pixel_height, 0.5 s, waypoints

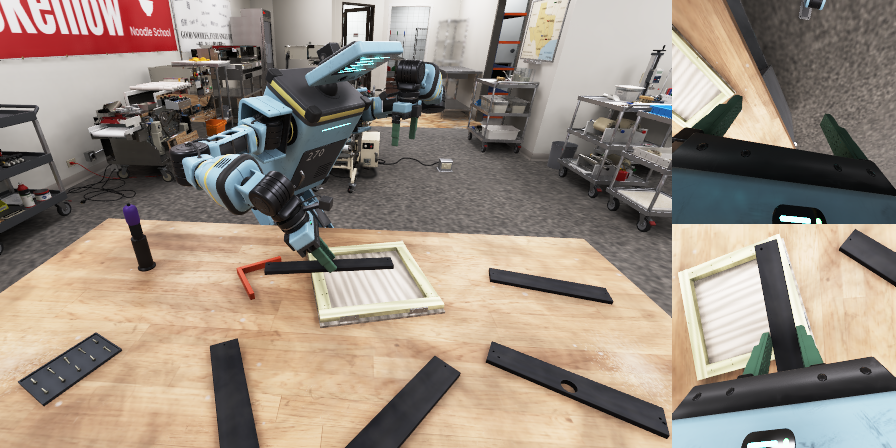R -10 446 657, 57 82 5, 9 -1 -100, 35. L 234 289 1163, 0 100 0, 62 0 79, 110. Base. Camera 594, 0 47 88, 100 -1 0

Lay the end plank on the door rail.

R328260148500500500481 L403138306 B557548537
